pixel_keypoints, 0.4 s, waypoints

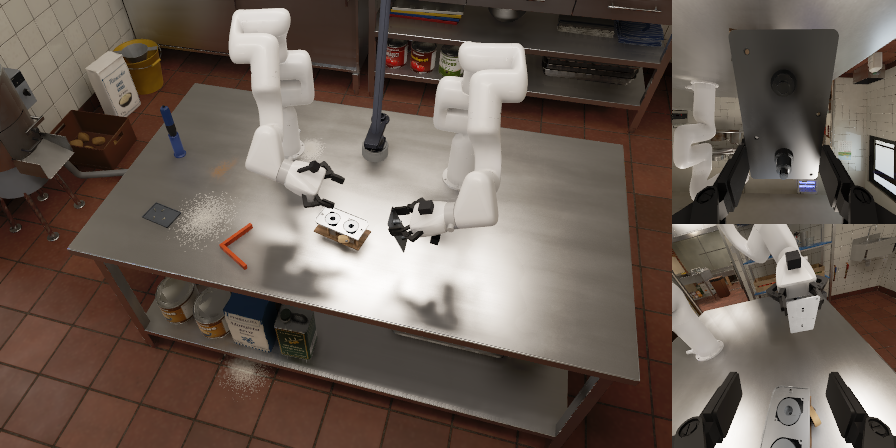R -3 -97 1636, 93 37 2, -33 83 -44, 85. L 182 -9 1570, -86 8 50, -27 75 -60, 71. Camera 2156, -4 -65 -76

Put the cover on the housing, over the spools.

R468451517510444506501482497 L583473528540478513545452505
